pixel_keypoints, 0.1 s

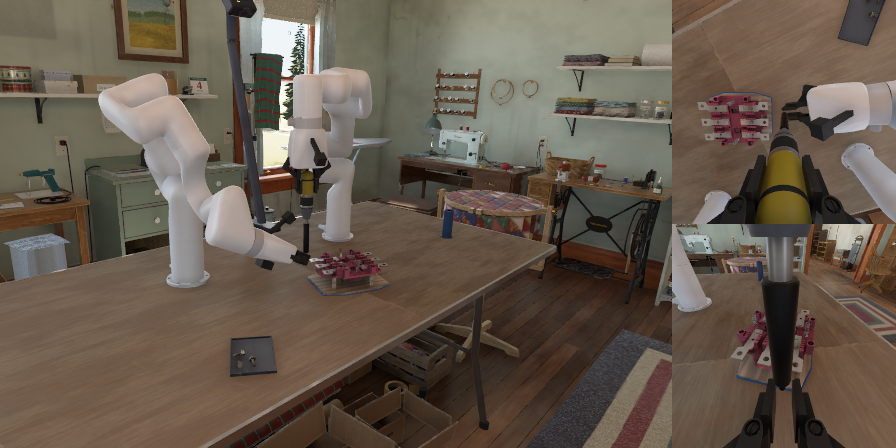R -103 92 1346, 70 29 65, 61 23 -76, 16. L -79 -108 1305, -3 96 29, -91 9 -40, 35. Camera 1345, 3 -96 -28

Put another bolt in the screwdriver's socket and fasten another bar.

R428531500458544502467552498 L471371500463439502478438497
